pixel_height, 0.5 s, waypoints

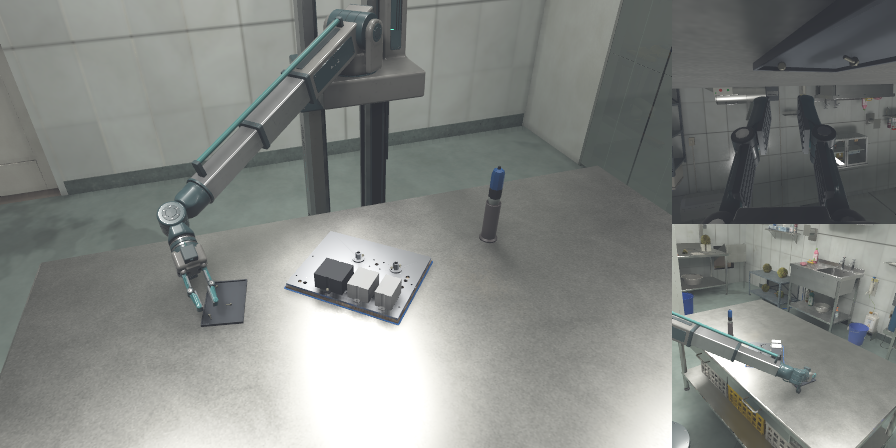R -325 783 847, 43 47 -77, 87 1 49, 24. Base. Camera 831, -2 57 82, 100 4 0

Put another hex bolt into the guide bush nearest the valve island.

R206304035500500500500
